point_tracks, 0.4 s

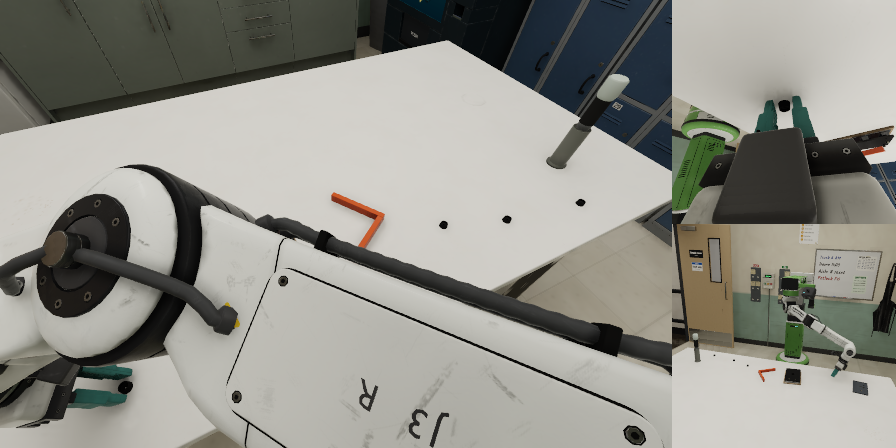R -332 245 447, 36 52 77, -18 -78 61, 25. Base. Head -25 52. Camera 520, 0 -62 -79
0: (20.6, 375.6, 0.354)
1: (110.4, 402.5, 0.434)
2: (118.5, 369.6, 0.461)
base: (0.000, 0.000, 0.000)
head: (-0.436, 0.907)

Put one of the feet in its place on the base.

0: (41.8, 369.9, 0.353)
1: (110.4, 403.2, 0.435)
2: (118.9, 368.2, 0.463)
head: (-0.435, 0.908)
